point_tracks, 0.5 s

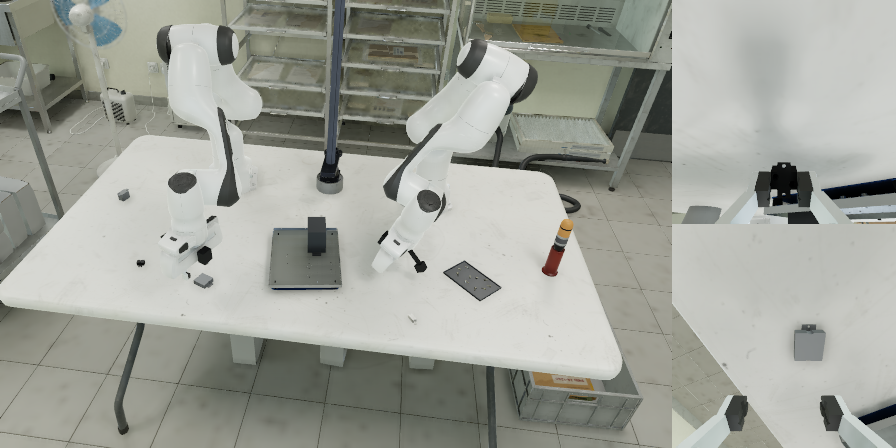R -388 120 1455, -4 80 60, 51 -50 70, 61. L 157 108 1603, -33 61 72, -56 49 -66, 21. Camera 1075, 4 -80 -60
0: (189.6, 232.3, 1.384)
1: (184.6, 274.7, 1.427)
2: (205.0, 258.5, 1.484)
10: (402.9, 235.1, 1.516)
11: (383.0, 261.9, 1.589)
12: (389.7, 254.8, 1.616)

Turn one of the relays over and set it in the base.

0: (189.6, 232.3, 1.383)
1: (184.7, 274.8, 1.427)
2: (205.1, 258.5, 1.484)
10: (407.3, 244.7, 1.517)
11: (382.8, 264.8, 1.598)
12: (389.7, 258.9, 1.621)
